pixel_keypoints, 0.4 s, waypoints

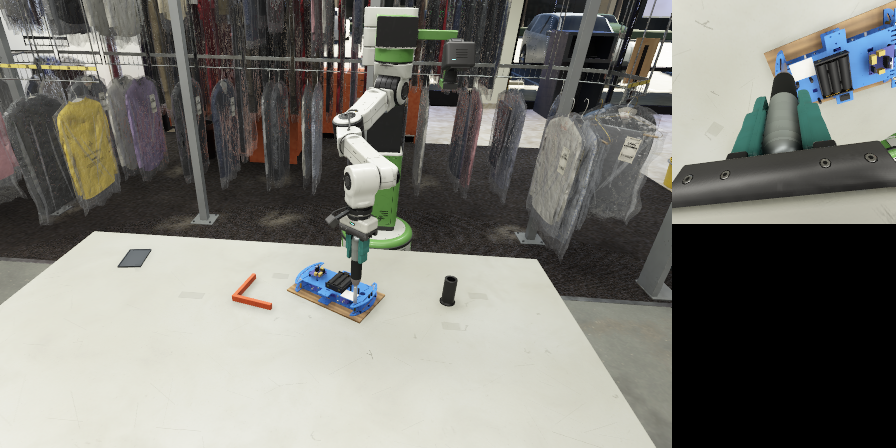R 58 86 1141, -2 89 46, -73 -33 60, 31. Base. Camera 810, 2 -89 -46

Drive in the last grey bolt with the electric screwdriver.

R522487500523546509517543492
